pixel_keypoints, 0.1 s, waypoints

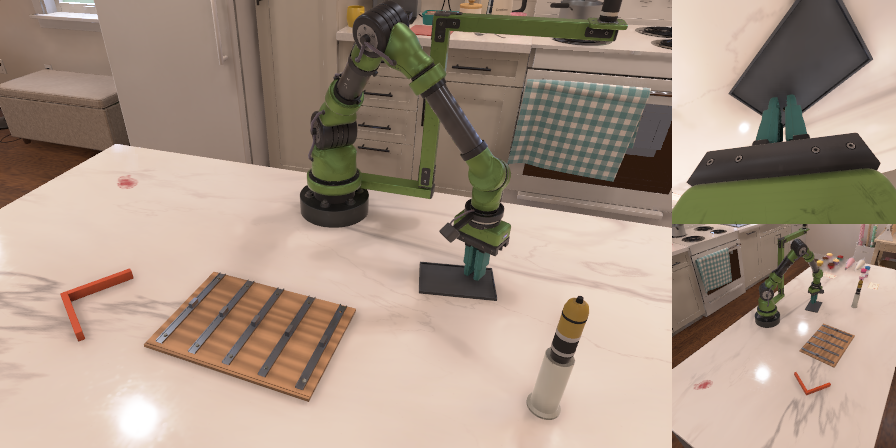R 278 92 979, 5 82 57, -71 -38 60, 11. Camera 632, -1 -84 -54

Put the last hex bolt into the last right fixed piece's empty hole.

R643497502643575502629565502
